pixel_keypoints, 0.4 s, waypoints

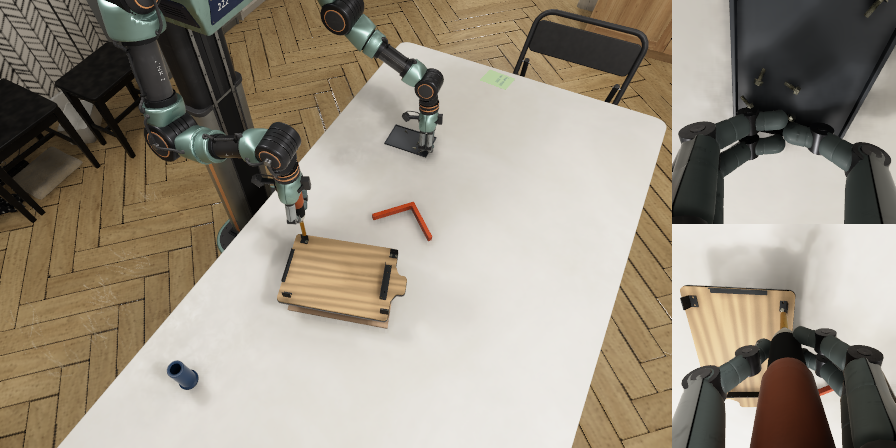R -90 -30 1055, 9 51 86, 10 -86 50, 18, tips 0 -18 145, 12 16 146, -12 18 146. L 304 -252 1455, 15 64 75, 35 -74 57, 0, tips 0 8 130, 12 -5 130, -12 -6 130. Base. Camera 1088, -5 -56 -83

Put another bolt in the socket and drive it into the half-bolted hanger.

R452435499460486503462473496t500531484i500477490m500472486 L591339499592381499590386499t500495497i500502499m500503499 B500500500
